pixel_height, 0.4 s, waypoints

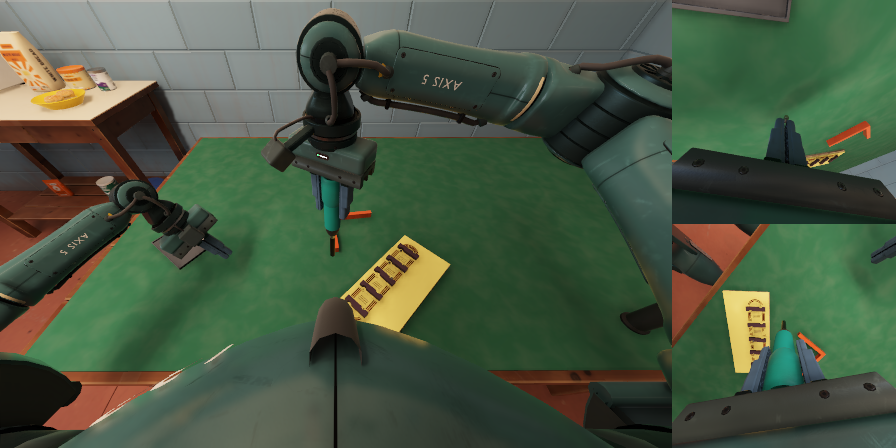R -6 260 275, 0 100 0, -87 -1 50, 35. L -276 460 321, 50 86 0, 60 -35 72, 2. Base. Head 0 48. Camera 518, 0 74 67, 100 0 0

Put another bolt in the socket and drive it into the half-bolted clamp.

R332205260500500500466 L243253065541554476502 B500500500 E499500
